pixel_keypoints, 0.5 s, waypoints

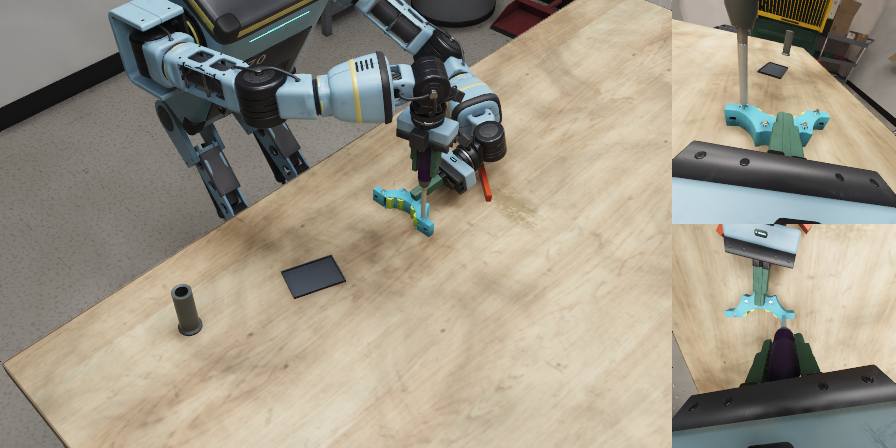R 180 -114 1628, 4 71 71, 85 35 -40, 29. L 177 -66 1770, -80 57 -18, -54 -57 62, 0. Base. Camera 1251, -4 -71 -70

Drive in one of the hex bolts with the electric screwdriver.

R590349505583417501592422508 L621413504576455507582465505 B500500500
